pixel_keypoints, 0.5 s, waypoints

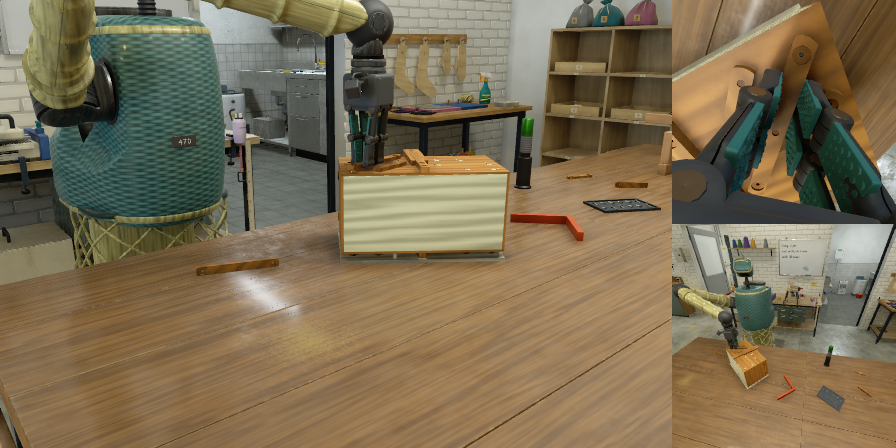R 59 -130 1102, 1 96 29, -75 -19 64, 15. Base. Camera 387, -1 -96 -29

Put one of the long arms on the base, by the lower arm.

R531303501535402505526401496
